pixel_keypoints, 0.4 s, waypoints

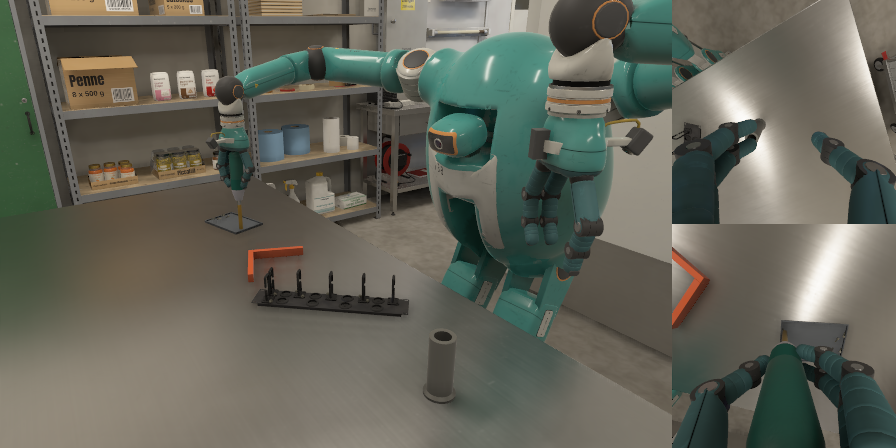R -262 -112 1297, 1 93 37, -82 -21 54, 26, tips 0 -22 145, 12 21 146, -12 21 146. L 249 24 552, 3 93 36, 2 36 -93, 60, tips 0 39 146, 12 -37 147, -12 -38 147. Base. Camera 1259, -2 -93 -36

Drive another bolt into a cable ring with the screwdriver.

R398365499407433503397431494t500527489i500478492m500478491 L732374501734555497701511504t500500500i500500500m500500500 B500500500
